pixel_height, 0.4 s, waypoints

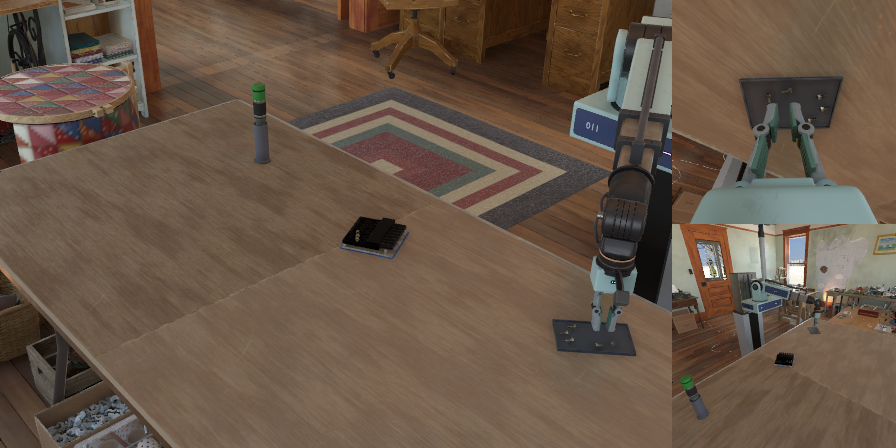R 508 986 1313, -1 100 0, -100 -1 10, 15. Base. Camera 1040, 0 50 86, 100 1 0

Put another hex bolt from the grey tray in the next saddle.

R615337029500499499500
